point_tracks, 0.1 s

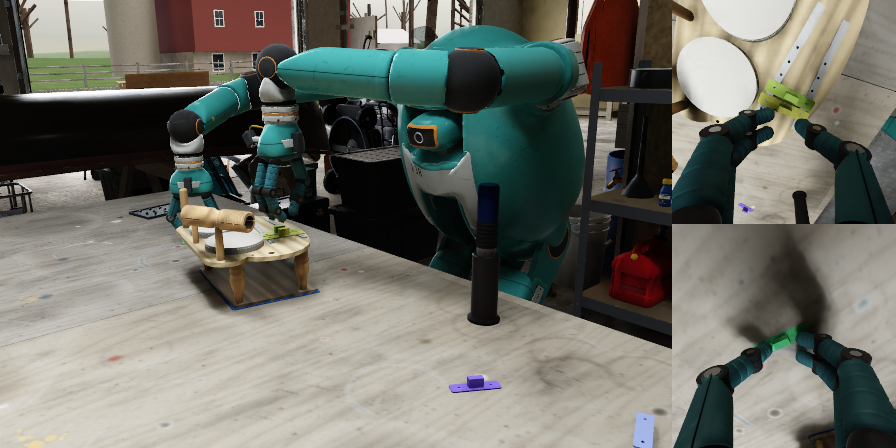R -307 22 1327, 3 96 27, 100 -4 5, 25, tips 0 -22 146, 12 21 146, -12 21 147. L -87 -24 1024, 2 96 27, 63 -22 74, 22, tips 0 20 145, 12 -18 146, -12 -19 147. Base. Camera 383, -3 -96 -26
0: (190.1, 179.6, 1.295)
1: (184.8, 233.7, 1.326)
2: (205.6, 232.7, 1.328)
3: (0.000, -0.022, 0.146)
4: (0.012, 0.021, 0.146)
5: (-0.012, 0.021, 0.147)
10: (280.6, 137.9, 0.992)
11: (292.4, 206.2, 1.040)
12: (275.2, 211.3, 1.008)
13: (0.000, 0.020, 0.145)
14: (0.012, -0.018, 0.146)
15: (-0.012, -0.019, 0.147)
base: (0.000, 0.000, 0.000)

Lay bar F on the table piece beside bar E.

0: (190.3, 179.6, 1.295)
1: (186.3, 233.6, 1.326)
2: (204.3, 232.8, 1.328)
3: (0.000, -0.016, 0.146)
4: (0.012, 0.017, 0.146)
5: (-0.012, 0.016, 0.147)
13: (0.000, 0.021, 0.145)
